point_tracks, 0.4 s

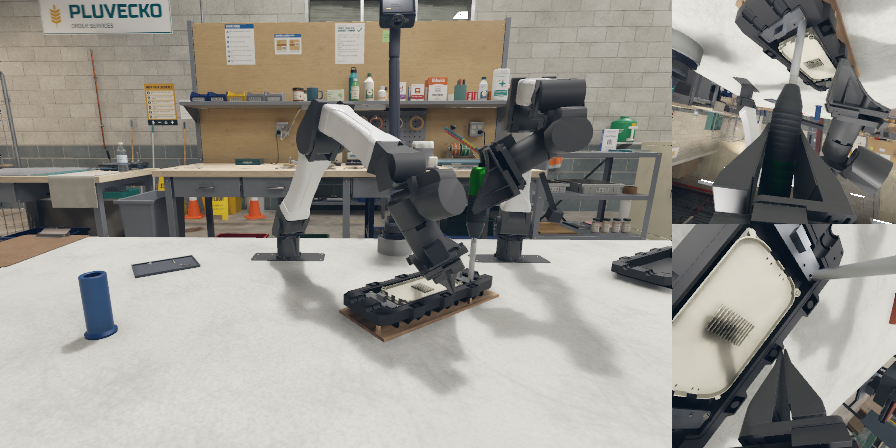R 206 114 658, 51 85 13, 86 -51 -8, 2. L 273 -32 705, -82 48 30, -23 20 -95, 35. Camera 312, 0 -98 -22
0: (416.7, 230.0, 0.643)
1: (443.4, 289.1, 0.659)
2: (454.2, 283.2, 0.657)
10: (537.3, 174.1, 0.669)
11: (478.2, 208.8, 0.678)
12: (474.1, 204.3, 0.731)

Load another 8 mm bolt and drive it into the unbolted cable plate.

0: (416.7, 229.9, 0.643)
1: (443.4, 289.1, 0.659)
2: (454.3, 283.1, 0.657)
10: (537.3, 174.3, 0.669)
11: (477.8, 208.5, 0.683)
12: (474.5, 204.9, 0.726)
